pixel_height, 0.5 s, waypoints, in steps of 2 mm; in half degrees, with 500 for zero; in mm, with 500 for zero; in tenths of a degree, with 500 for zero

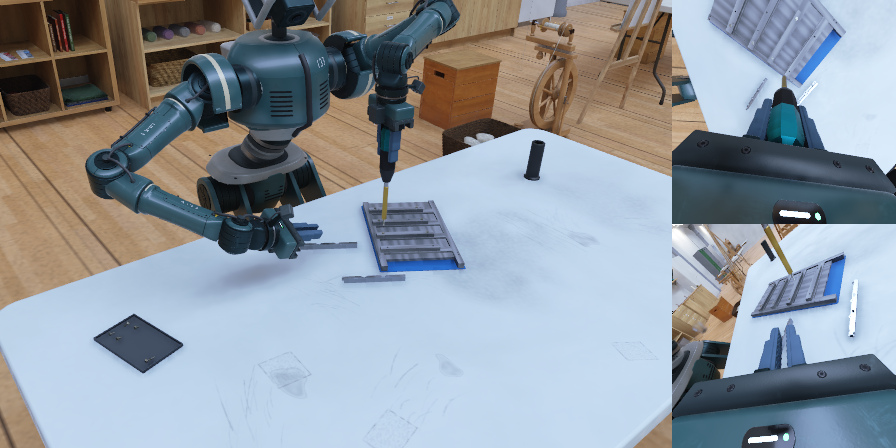R -30 717 1195, 74 29 60, 51 33 -79, 9. L 128 552 1262, 1 100 -1, 48 -1 -88, 33. Base. Camera 1575, 1 50 86, 100 -3 0

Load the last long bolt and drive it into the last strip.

R295239430516517537501 L433163500500500500467 B500500500
